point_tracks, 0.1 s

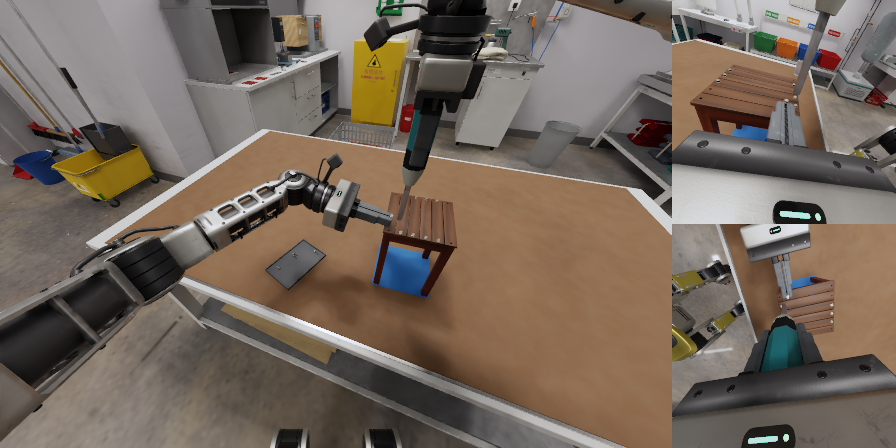R 125 -111 340, 0 71 70, 27 -68 69, 34. L 104 -11 466, 94 33 -9, -29 67 -69, 2. Base. Head 0 44. Camera 528, 0 -72 -70
0: (444.2, 50.9, 0.256)
1: (417.0, 158.2, 0.322)
2: (417.8, 142.1, 0.359)
10: (330.6, 199.6, 0.477)
11: (384.0, 221.2, 0.459)
12: (385.5, 214.4, 0.474)
base: (0.000, 0.000, 0.000)
head: (-0.001, 0.770)

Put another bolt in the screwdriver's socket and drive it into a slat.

0: (436.2, 39.4, 0.259)
1: (411.5, 143.6, 0.335)
2: (412.0, 137.9, 0.349)
10: (330.6, 200.3, 0.478)
11: (383.8, 221.9, 0.461)
12: (385.2, 215.7, 0.475)
